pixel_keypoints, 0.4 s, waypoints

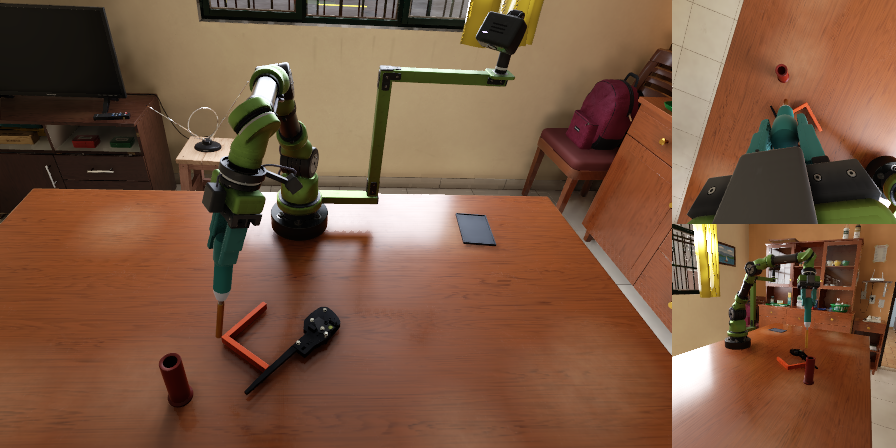R -185 41 702, -32 85 42, -57 -53 64, 37. Camera 797, 5 -79 -61

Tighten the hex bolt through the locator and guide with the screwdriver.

R483464602478559617464537603
